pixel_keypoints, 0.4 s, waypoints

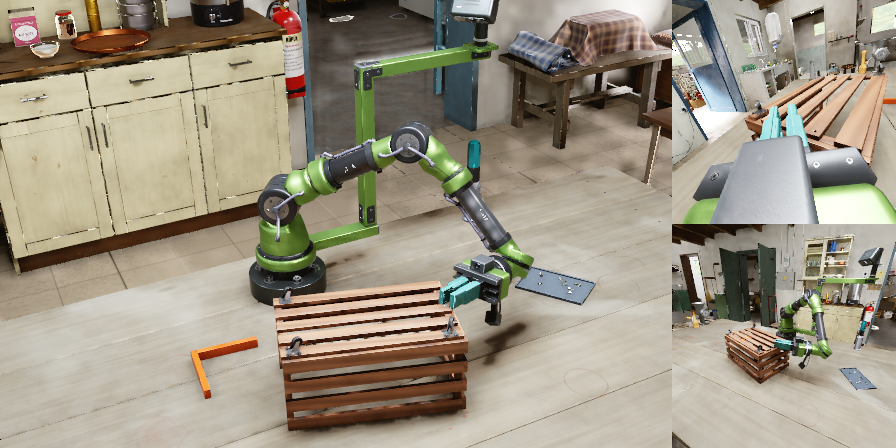R 204 130 1504, -68 25 -69, -73 -28 62, 12. Camera 981, -4 -89 -46

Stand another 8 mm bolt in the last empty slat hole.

R651567496
